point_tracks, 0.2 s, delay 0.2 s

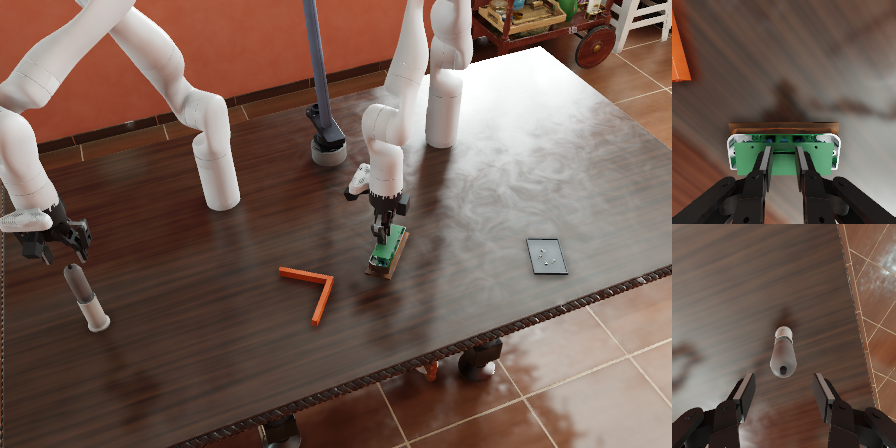R -547 61 1259, 5 71 70, -100 5 2, 62. L 114 18 1483, 3 71 70, 36 -66 65, 25. Camera 1132, -4 -71 -70
0: (40.9, 210.1, 1.175)
1: (83.4, 252.4, 1.258)
2: (43.2, 254.3, 1.260)
10: (384.4, 193.1, 1.398)
11: (386.2, 224.5, 1.497)
12: (380.3, 237.2, 1.468)

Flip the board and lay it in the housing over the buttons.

10: (384.2, 196.3, 1.403)
11: (385.3, 228.4, 1.500)
12: (380.8, 238.5, 1.477)
